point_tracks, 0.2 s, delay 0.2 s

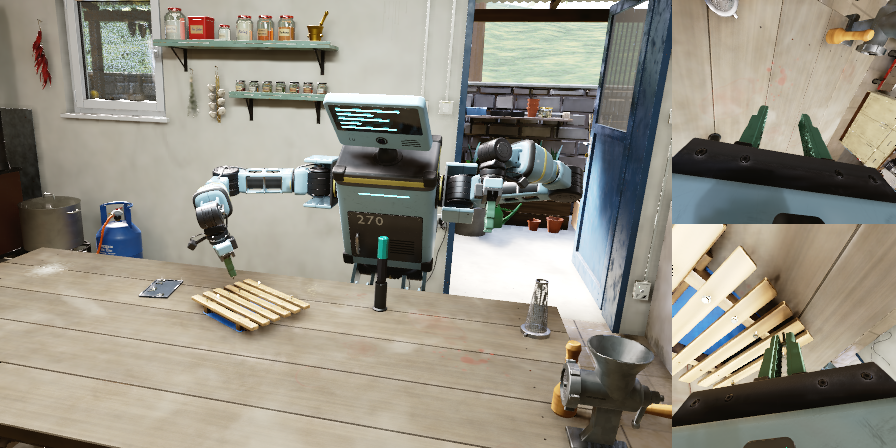R -338 155 1695, 23 87 44, -42 -32 85, 8. L 412 7 1410, -12 98 -15, -21 -18 -96, 44. Base. Camera 691, 3 -96 -26
0: (218.6, 239.2, 1.642)
1: (232.0, 272.6, 1.683)
2: (229.8, 269.1, 1.707)
10: (491.3, 182.4, 1.428)
11: (488.7, 223.4, 1.379)
12: (487.0, 227.5, 1.440)
base: (0.000, 0.000, 0.000)

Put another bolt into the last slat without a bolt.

0: (225.0, 245.3, 1.629)
1: (244.5, 274.8, 1.678)
2: (242.3, 272.7, 1.695)
10: (491.3, 181.9, 1.428)
11: (488.7, 222.9, 1.378)
12: (487.0, 227.1, 1.440)
